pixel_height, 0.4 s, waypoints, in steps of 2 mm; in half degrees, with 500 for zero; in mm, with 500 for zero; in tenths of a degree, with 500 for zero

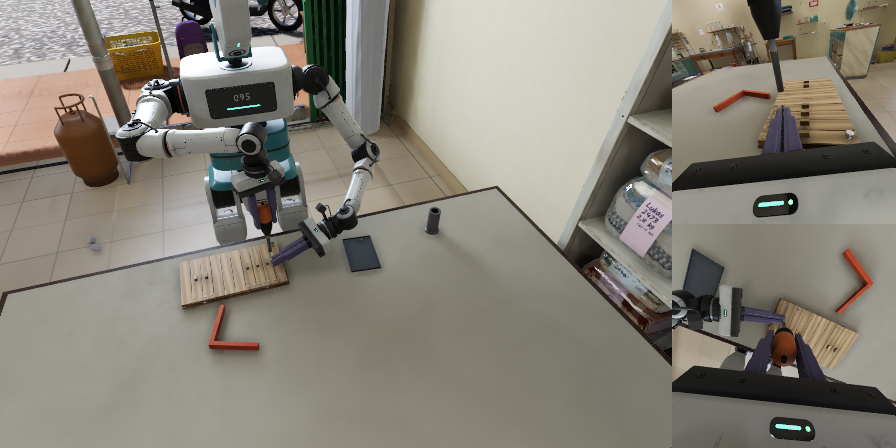R -208 779 898, 0 100 0, -85 0 -53, 37. L -199 943 903, -85 24 -47, -49 0 87, 2. Base. Camera 1761, -1 66 75, 100 2 0

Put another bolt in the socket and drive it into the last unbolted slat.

R266228476500500500490 L274259410500500500498
